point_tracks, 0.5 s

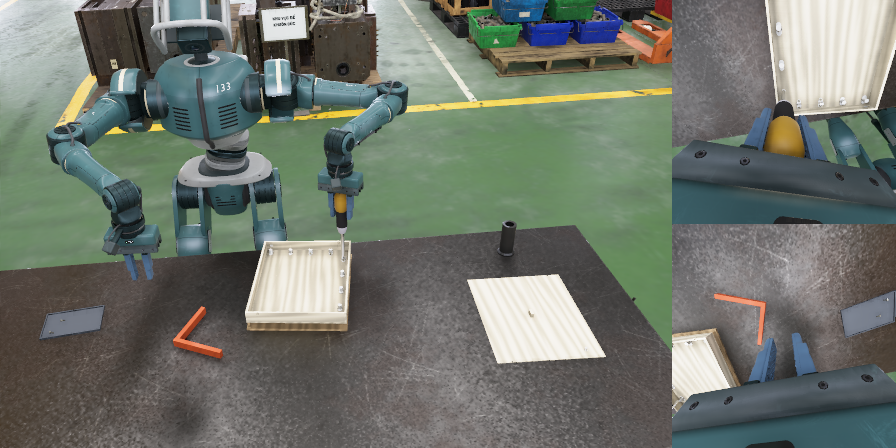R -450 115 1372, 3 83 55, -100 5 -2, 24. L 15 -30 1586, 3 84 54, -94 -17 31, 36. Base. Camera 1035, -4 -83 -55
0: (129.7, 229.7, 1.306)
1: (150.7, 272.1, 1.373)
2: (131.8, 273.0, 1.372)
10: (339.3, 172.2, 1.521)
11: (330.8, 210.3, 1.594)
12: (350.3, 213.6, 1.577)
base: (0.000, 0.000, 0.000)

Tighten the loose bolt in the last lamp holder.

0: (129.6, 229.7, 1.306)
1: (150.6, 272.0, 1.373)
2: (131.8, 273.0, 1.372)
10: (339.4, 174.9, 1.528)
11: (337.1, 213.8, 1.595)
12: (344.1, 215.1, 1.589)
